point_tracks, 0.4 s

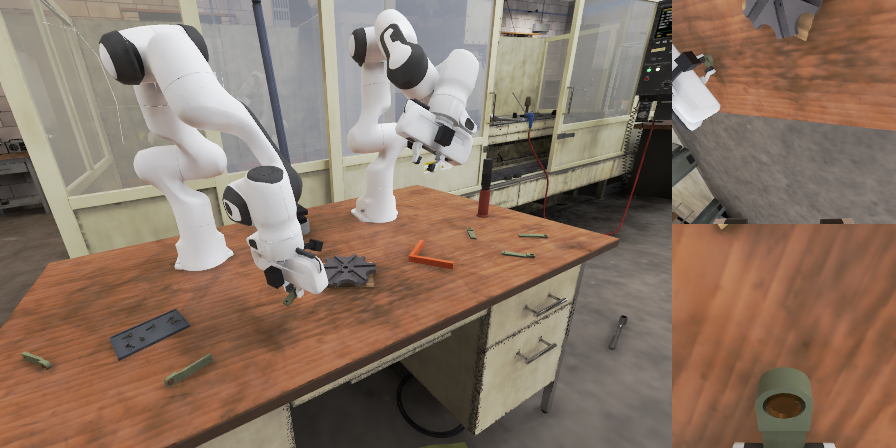R -97 149 734, 13 87 48, 78 21 -59, 17. L 217 -150 780, -37 93 -3, 87 36 33, 34. Camera 473, -6 -93 -35
0: (281.9, 244.1, 0.677)
1: (287.1, 285.3, 0.745)
2: (298.3, 290.6, 0.723)
10: (441.2, 116.6, 0.784)
11: (432.2, 166.3, 0.789)
12: (414.9, 157.0, 0.771)

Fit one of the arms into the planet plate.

0: (291.4, 238.7, 0.666)
1: (309.4, 263.3, 0.763)
2: (314.6, 267.9, 0.751)
10: (424.3, 155.3, 0.842)
11: (406.2, 192.5, 0.803)
12: (391.4, 177.0, 0.797)
